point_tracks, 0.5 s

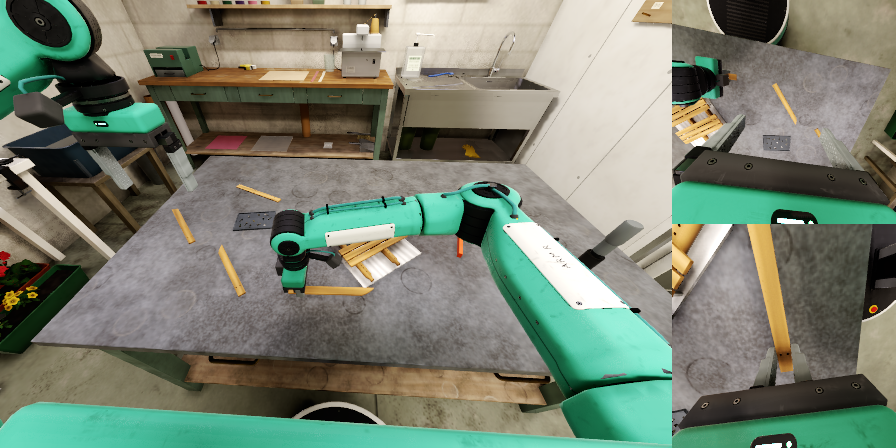R -91 167 588, 0 72 69, -2 69 -72, 21. L -313 -73 390, 0 72 69, -100 -4 4, 110. Base. Camera 594, 0 -72 -69
0: (294.5, 258.9, 0.505)
1: (301.2, 280.0, 0.602)
2: (299.1, 294.1, 0.573)
10: (107.2, 106.2, 0.308)
11: (119.5, 179.8, 0.393)
12: (191.8, 182.0, 0.388)
base: (0.000, 0.000, 0.000)

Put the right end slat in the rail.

0: (342.7, 239.5, 0.525)
1: (340.1, 266.4, 0.615)
2: (342.8, 272.2, 0.601)
10: (107.4, 106.2, 0.308)
11: (119.5, 179.7, 0.393)
12: (191.8, 181.9, 0.388)
